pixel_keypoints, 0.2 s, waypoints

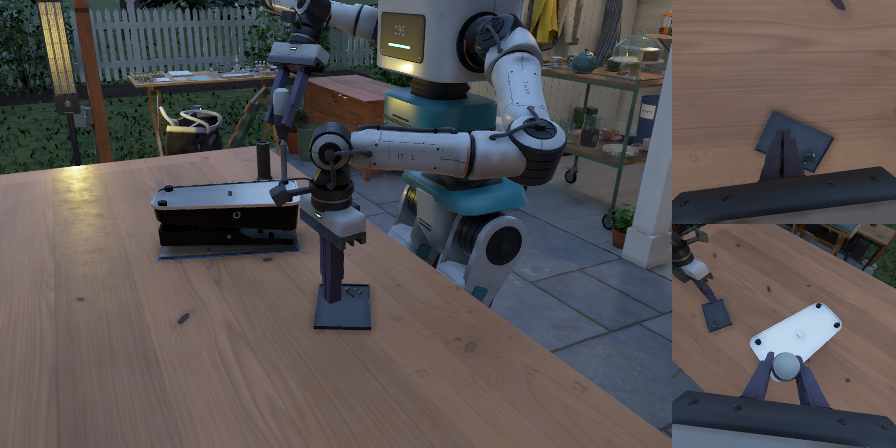R -124 -228 1228, -29 95 -6, -82 -22 53, 37. L -7 117 955, 0 90 44, -52 -38 76, 3. Base. Camera 1282, 0 -92 -38

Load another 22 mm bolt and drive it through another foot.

R459262498445341508439339492 L489498502486580514491587520 B500500500
